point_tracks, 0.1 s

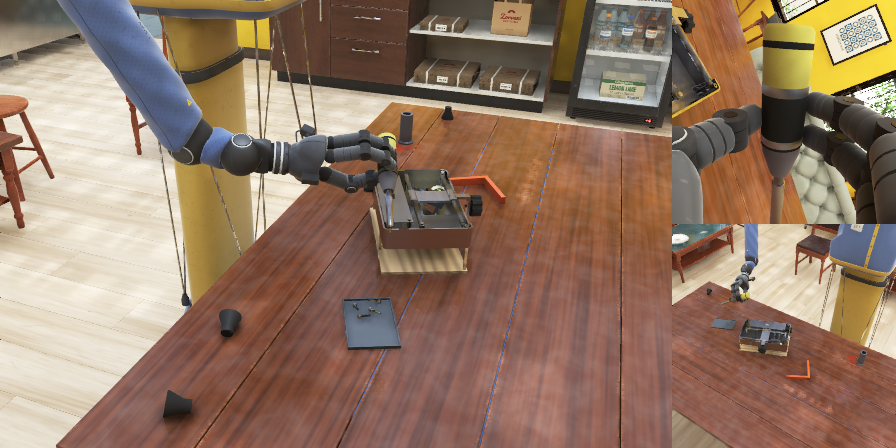R 88 -106 1213, 99 7 16, 17 -53 -83, 31, tips 0 -28 176, 15 26 178, -15 25 177. Base. Camera 757, 1 -87 -48
0: (318.3, 160.5, 1.194)
1: (378.9, 174.1, 1.234)
2: (385.2, 157.6, 1.192)
3: (0.000, -0.028, 0.176)
4: (0.015, 0.026, 0.178)
5: (-0.015, 0.025, 0.177)
base: (0.000, 0.000, 0.000)

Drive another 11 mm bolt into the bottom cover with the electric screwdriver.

0: (318.5, 157.1, 1.198)
1: (380.2, 165.9, 1.231)
2: (384.4, 156.5, 1.198)
3: (0.000, -0.008, 0.168)
4: (0.015, 0.010, 0.173)
5: (-0.015, 0.010, 0.172)
